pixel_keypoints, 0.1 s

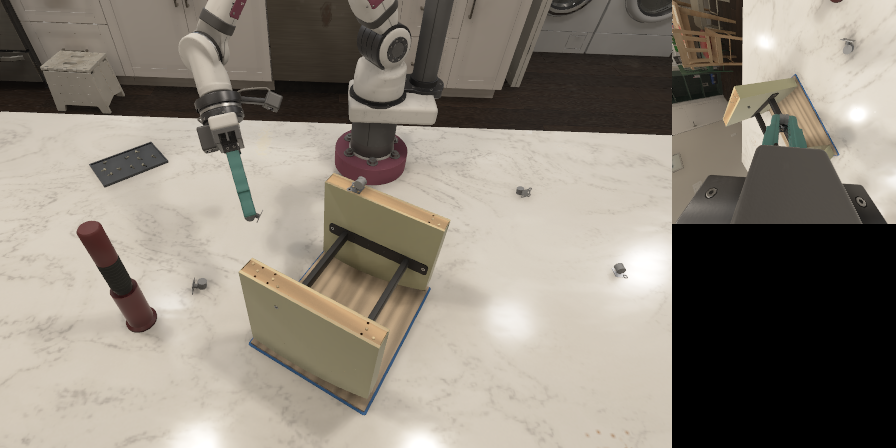R -133 -23 625, 26 96 5, -17 -1 99, 12. Camera 610, 4 -69 -72

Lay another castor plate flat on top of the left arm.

R386365463416480470412482450
